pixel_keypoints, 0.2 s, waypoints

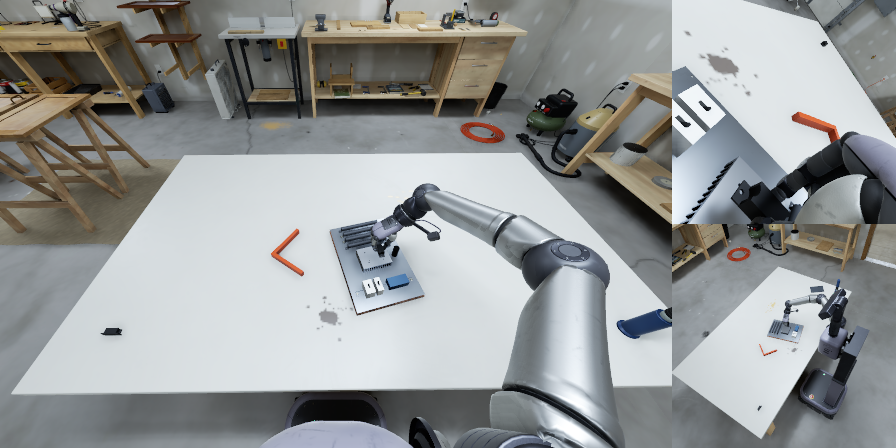R 131 71 688, -2 65 76, -98 13 -14, 5, tips 12 26 104, 13 51 106, 5 38 53, -8 36 47. Base. Head 0 50. Camera 1426, 0 -65 -76

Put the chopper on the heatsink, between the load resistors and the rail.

R537497518534535515529537516t501509498i501491497m500500500r500499500 B500500500
